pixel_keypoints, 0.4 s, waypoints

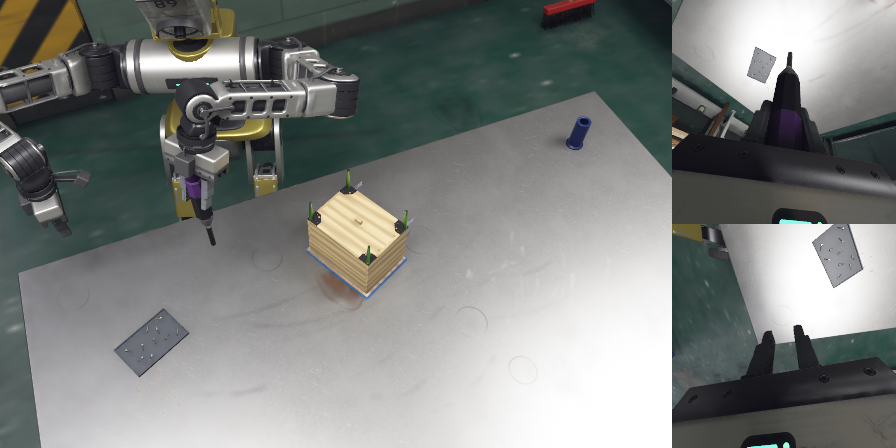R -569 2 1335, 1 57 82, 43 74 -52, 26. L -266 -49 1221, -14 77 63, 88 39 -28, 34. Base. Camera 2148, -1 -57 -82

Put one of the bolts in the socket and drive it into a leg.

R203445503223485502228509502 L356381498365467500347453498 B514501627
